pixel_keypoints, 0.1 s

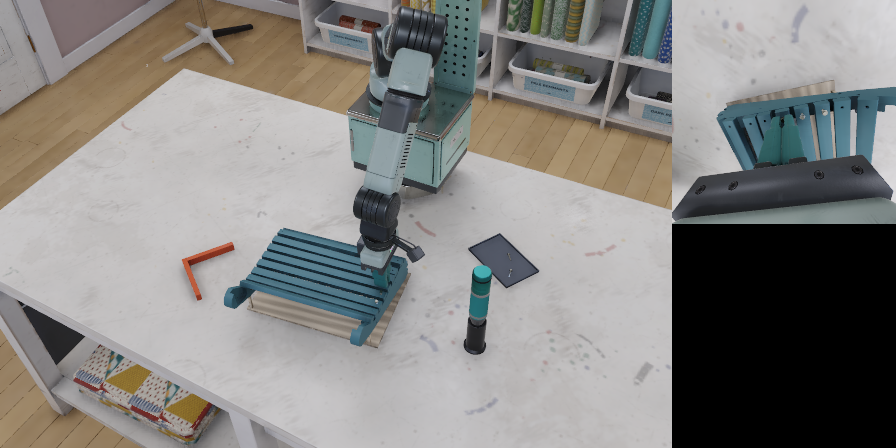R 100 119 1539, 9 69 72, -42 68 -60, 5. Camera 1272, -7 -72 -69

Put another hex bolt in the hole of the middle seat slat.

R542525500548570503542590497
